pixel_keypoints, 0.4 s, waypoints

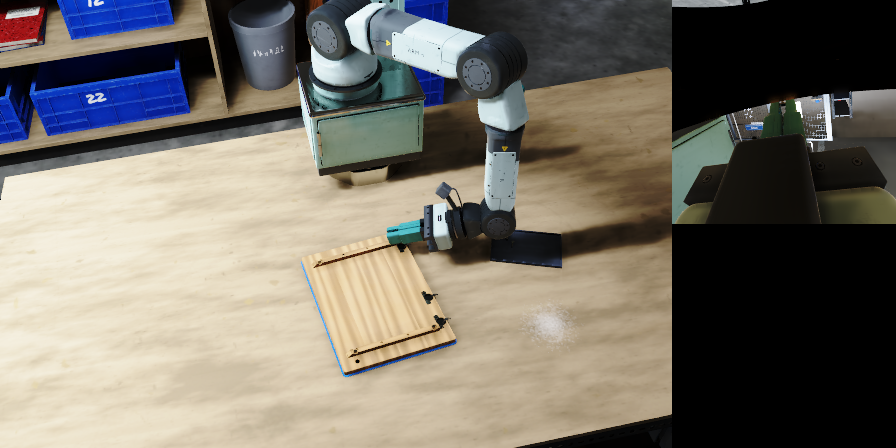R 124 24 1551, -94 18 29, -8 71 -70, 6. Camera 1173, -6 -70 -71

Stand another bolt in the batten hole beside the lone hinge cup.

R611501501556512500556522503
